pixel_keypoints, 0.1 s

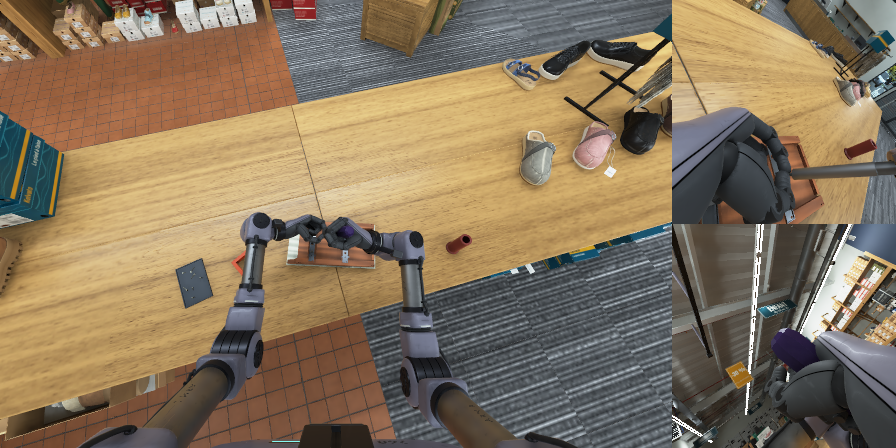R -34 51 592, -83 42 -38, -38 -91 -16, 0, tips 35 64 103, 21 39 66, 5 38 66, -11 34 62, -26 31 59. L -35 42 800, 84 52 14, -33 69 -65, 0, tips 16 -41 108, 21 -51 109, 5 -43 67, -12 -41 59, -27 -39 54. Base. Head 0 69. Camera 1645, 0 -36 -93

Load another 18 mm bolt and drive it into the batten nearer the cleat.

R524498499487536499483525499t500502499i500506493m501509491r500508492l498509487 L459484500487521498489515498t501497499i500503498m500500500r500500500l500500500 B500500500
